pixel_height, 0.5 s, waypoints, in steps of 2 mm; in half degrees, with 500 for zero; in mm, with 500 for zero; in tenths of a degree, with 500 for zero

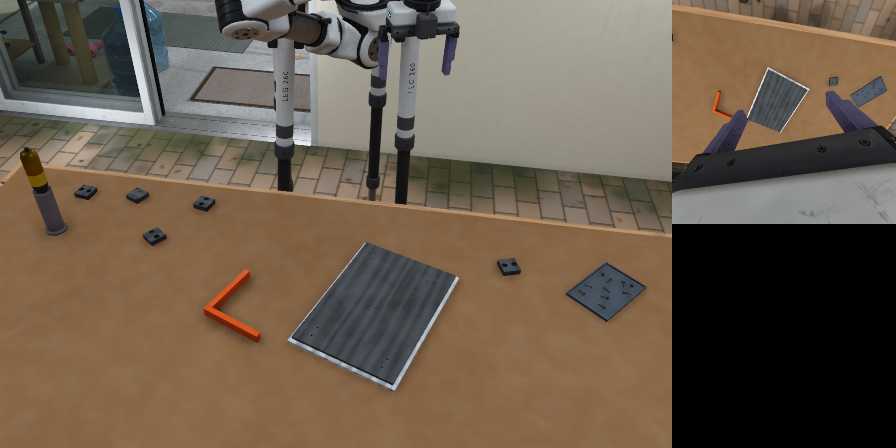R 150 492 1028, 0 100 0, 98 0 19, 110. Base. Camera 1671, 1 64 77, 100 -1 0

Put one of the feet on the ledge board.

R414068590500500500500 B478462355
